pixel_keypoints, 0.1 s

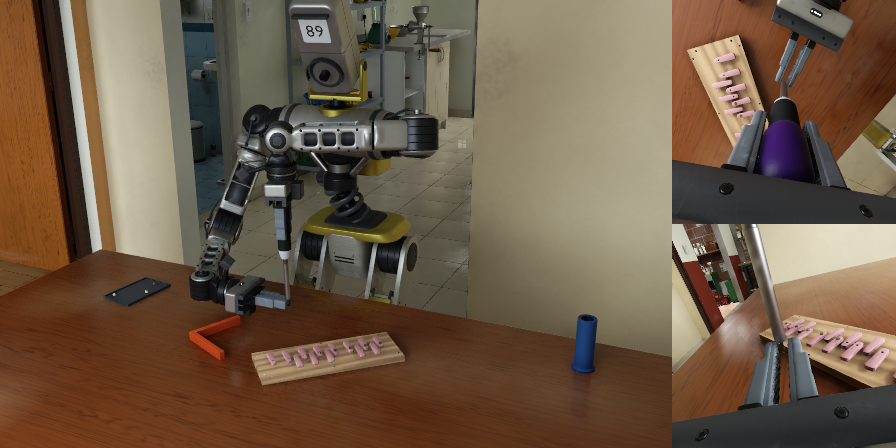R -118 177 1749, 93 15 -33, -36 31 -88, 10. L -113 15 1689, 2 94 33, 19 -33 92, 34. Base. Camera 829, -2 -94 -33

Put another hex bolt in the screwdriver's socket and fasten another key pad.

R393599504444608506436618502 L445427499450502496445511502 B500500500
